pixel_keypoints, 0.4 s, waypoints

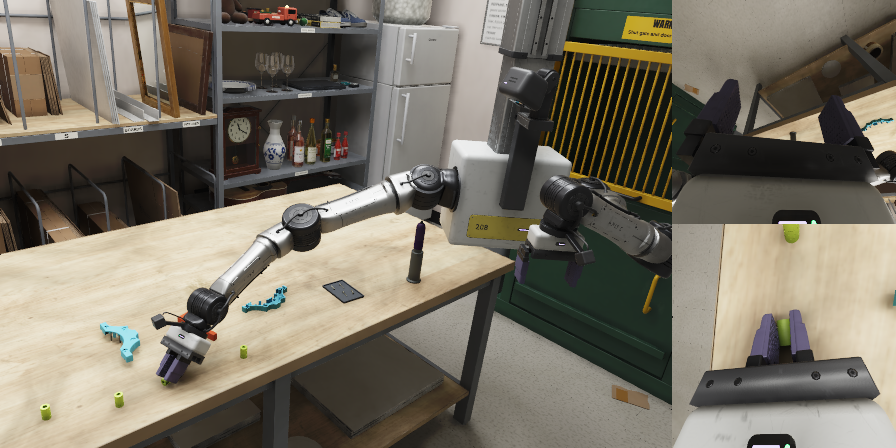R -379 341 1210, -45 85 -27, -82 -28 50, 16. L 431 108 1099, -7 92 40, -100 -7 -1, 94. Base. Camera 834, 7 -92 -39

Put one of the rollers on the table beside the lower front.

R362633497338707499333702492 B500500500
